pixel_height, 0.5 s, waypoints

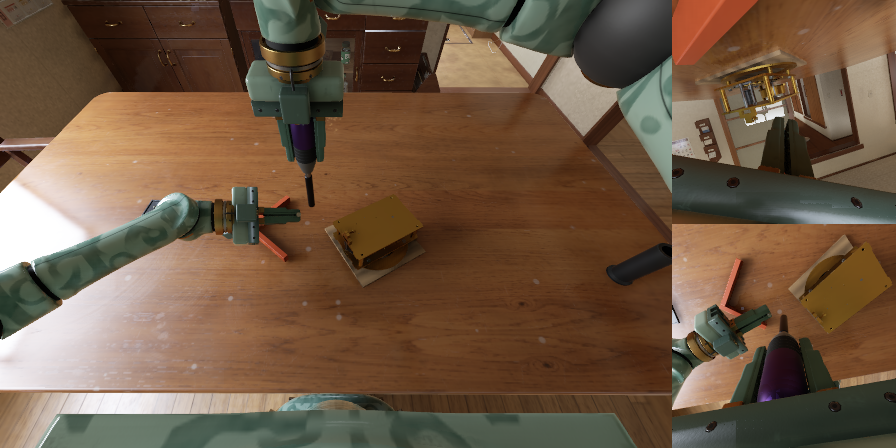R -47 265 320, 0 100 0, 100 0 -1, 34. L -88 442 329, 95 25 21, -7 -45 89, 3. Base. Head 0 55. Camera 535, 0 82 57, 100 0 0

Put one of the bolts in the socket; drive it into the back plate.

R304150272500500500466 L308216100453490474498 B500500500
